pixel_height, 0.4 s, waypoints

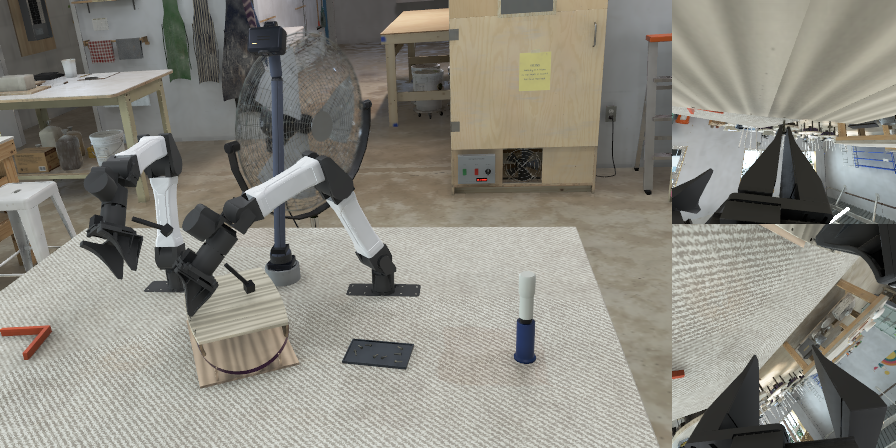R -532 625 1370, -1 71 -71, 70 -50 -51, 69. L -385 714 1319, -65 68 -34, 38 -10 -92, 6. Camera 852, -3 37 93, 100 8 0

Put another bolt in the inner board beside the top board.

R126269227500500500500 L192311134500500500498
